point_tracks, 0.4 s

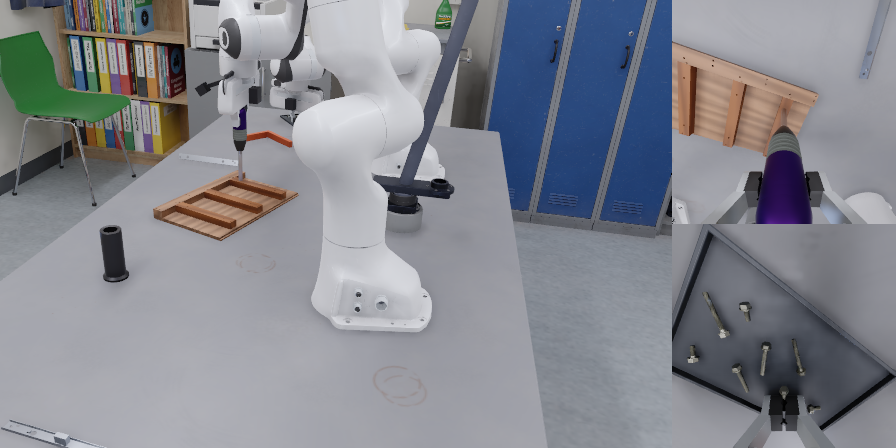R -138 -364 2138, -5 90 44, 89 24 -40, 2. L -239 -261 1520, -4 90 43, 19 -41 89, 35. Camera 632, 5 -90 -44
0: (296.3, 84.1, 2.085)
1: (292.8, 117.9, 2.142)
2: (298.3, 119.0, 2.133)
10: (237.4, 68.9, 1.469)
11: (242.3, 115.0, 1.545)
12: (234.9, 120.7, 1.496)

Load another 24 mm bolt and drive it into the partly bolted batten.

0: (296.0, 77.0, 2.070)
1: (292.4, 111.4, 2.125)
2: (298.2, 112.5, 2.115)
10: (223.9, 66.9, 1.468)
11: (232.5, 114.7, 1.527)
12: (229.7, 117.0, 1.509)
